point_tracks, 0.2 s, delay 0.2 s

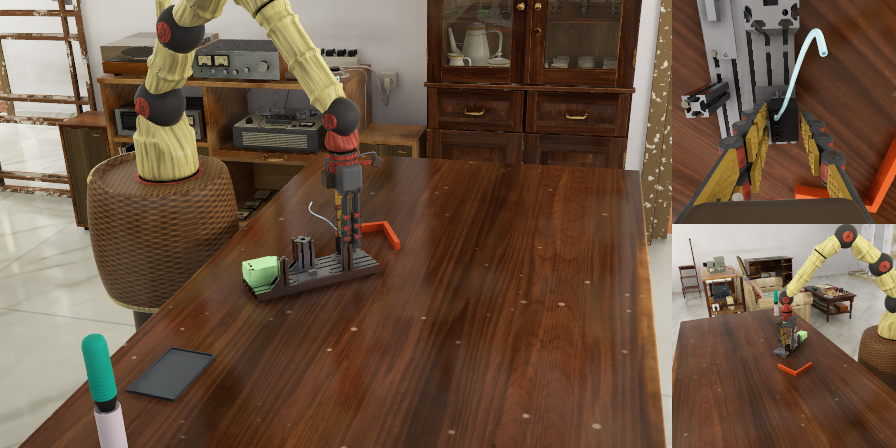R 22 28 1821, 4 92 39, -42 -34 84, 34. Base. Camera 809, -4 -92 -39
0: (342.9, 185.5, 1.773)
1: (350.1, 239.7, 1.798)
2: (339.8, 231.2, 1.843)
base: (0.000, 0.000, 0.000)

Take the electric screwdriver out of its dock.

0: (342.8, 169.5, 1.759)
1: (350.2, 224.3, 1.783)
2: (339.8, 216.2, 1.829)
